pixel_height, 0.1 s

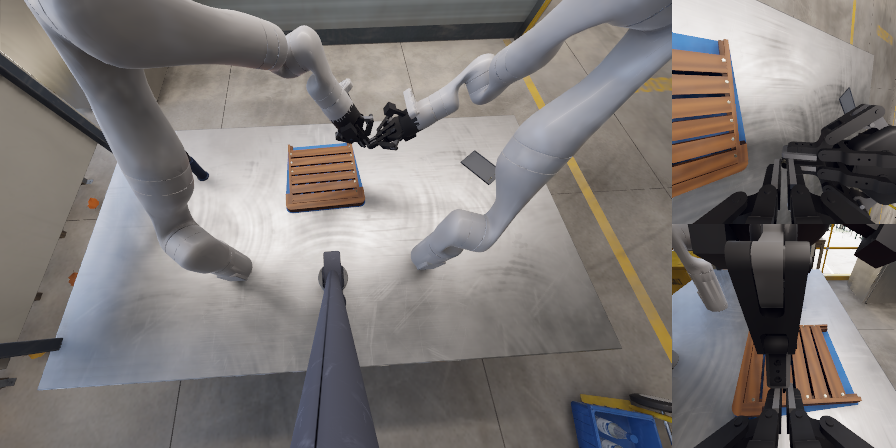R 124 582 511, -76 64 -4, -6 0 100, 4. L 86 565 504, 53 84 3, 84 -54 5, 6. Camera 800, 0 93 36, 100 0 0

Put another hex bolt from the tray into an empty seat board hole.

R373141218500500500512 L362139235500500500494
